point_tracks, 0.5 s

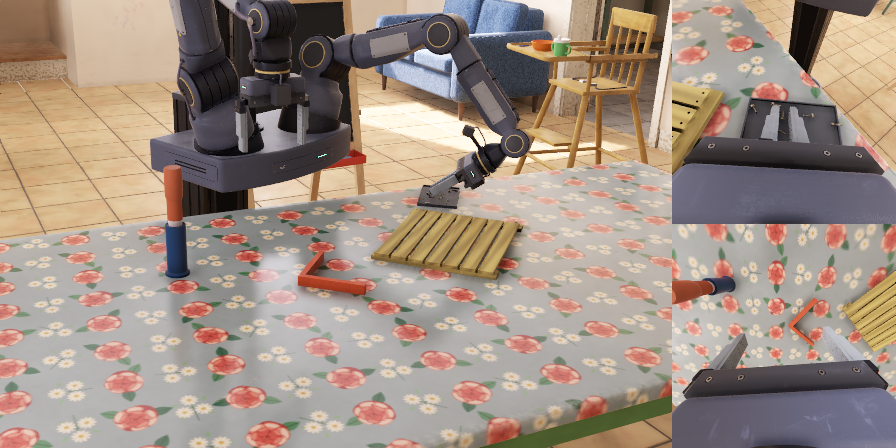R -118 -155 1586, -2 93 36, 87 -16 47, 110. L 245 -87 2089, -82 47 33, 17 -35 92, 13. Base. Camera 1446, 2 -93 -36
0: (271.5, 76.3, 1.544)
1: (240.0, 144.3, 1.556)
2: (302.8, 136.3, 1.617)
10: (477.3, 163.8, 2.049)
11: (435.2, 185.7, 2.104)
12: (434.3, 189.9, 2.073)
base: (0.000, 0.000, 0.000)

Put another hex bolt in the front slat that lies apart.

0: (271.6, 76.3, 1.544)
1: (240.1, 144.3, 1.556)
2: (302.9, 136.3, 1.617)
10: (476.3, 167.8, 2.050)
11: (434.5, 188.7, 2.111)
12: (433.0, 194.2, 2.072)
